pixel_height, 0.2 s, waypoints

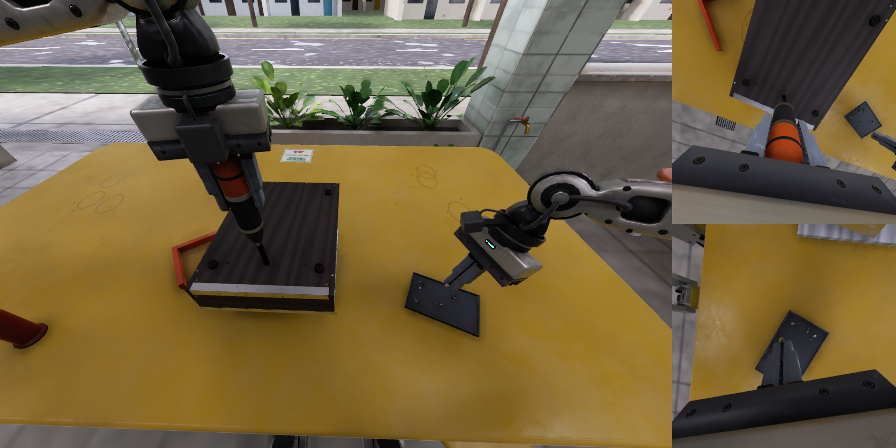R 222 375 219, -35 93 -9, -31 -2 95, 2. L -126 187 235, 1 100 1, 99 -1 17, 34. Base. Head 0 45. Camera 478, 0 71 71, 100 0 0

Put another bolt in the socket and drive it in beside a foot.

R447271124494505517498 L241199287500500500490 B500500500 E501500
